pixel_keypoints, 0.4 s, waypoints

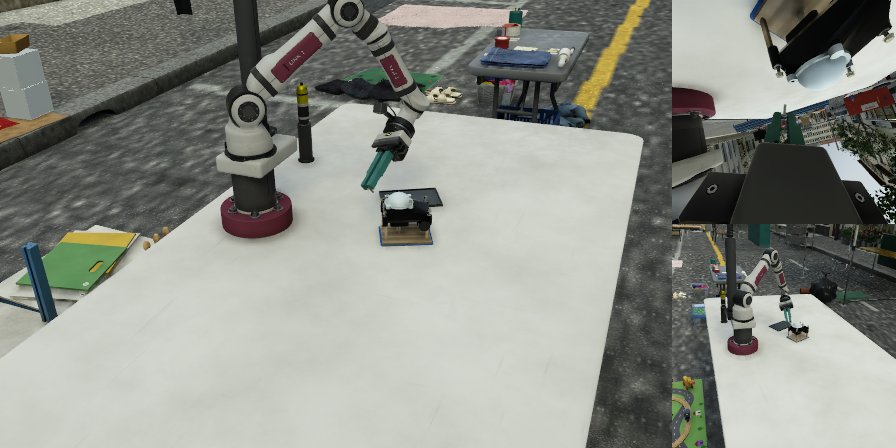R 74 -90 1528, -45 80 -40, 65 -1 -76, 8. Camera 1535, -4 -88 -47

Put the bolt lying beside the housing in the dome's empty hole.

R544387531536432497545430508
